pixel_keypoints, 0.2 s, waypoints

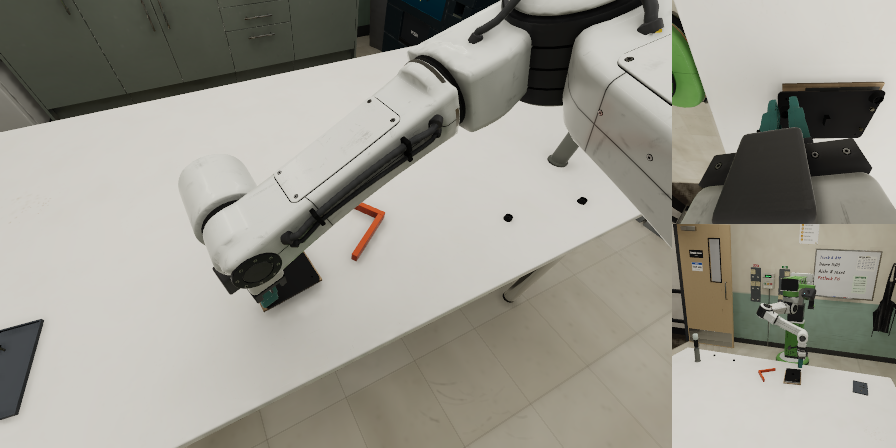R -118 112 488, 0 62 79, -66 -59 47, 16. Base. Head -25 52. Camera 514, 0 -62 -79

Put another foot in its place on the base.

R400551496423618500414599494 B500500500 E500500
